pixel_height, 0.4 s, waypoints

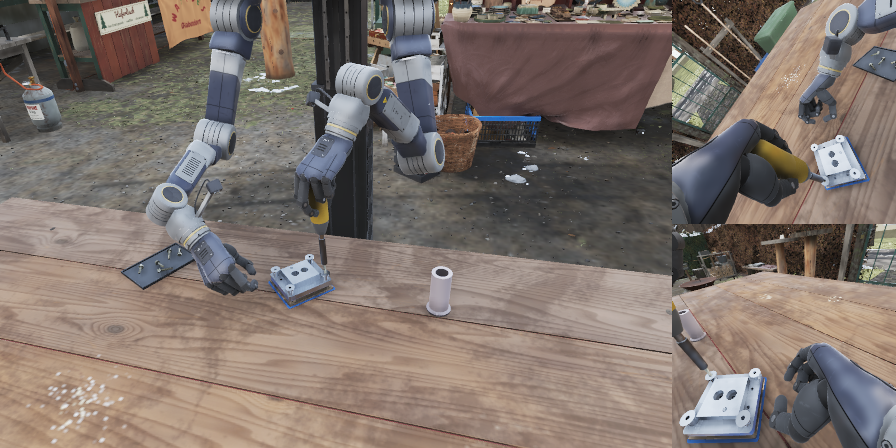R -186 607 750, 65 74 17, 25 0 -97, 11, tips 18 28 107, 18 66 108, 6 43 74, -10 40 66, -21 39 59. L -51 453 783, 3 100 1, 71 -3 71, 24, tips 15 -26 125, 22 -65 125, 5 -65 124, -10 -43 56, -21 -42 51. Base. Camera 662, -2 54 84, 100 4 0

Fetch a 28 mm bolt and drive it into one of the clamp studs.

R255280055500500500501t500500500i500500500m500500500r500499499l500500500 L318205206501499501485t502473491i498516494m500515493r500501500l500500500 B500499500
